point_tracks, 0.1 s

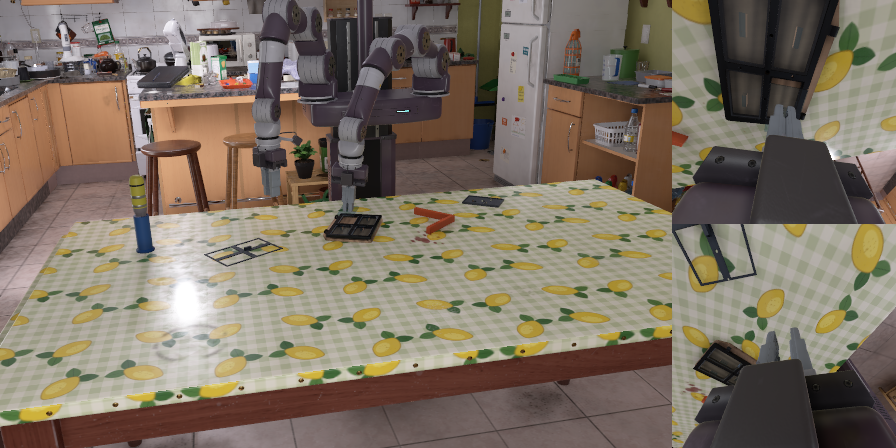R -179 -92 1777, 3 94 33, -67 -22 71, 20. L 35 -50 1813, -4 91 40, -97 -13 19, 5. Base. Camera 602, -3 -94 -33
0: (267.9, 147.8, 1.738)
1: (275.2, 191.4, 1.763)
2: (266.7, 188.8, 1.791)
10: (349.3, 165.3, 1.765)
11: (343.1, 204.9, 1.815)
12: (351.5, 205.9, 1.810)
base: (0.000, 0.000, 0.000)

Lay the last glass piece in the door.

0: (268.1, 147.8, 1.738)
1: (275.3, 191.4, 1.763)
2: (266.8, 188.8, 1.791)
10: (349.1, 167.4, 1.767)
11: (343.4, 207.0, 1.817)
12: (350.3, 207.9, 1.813)
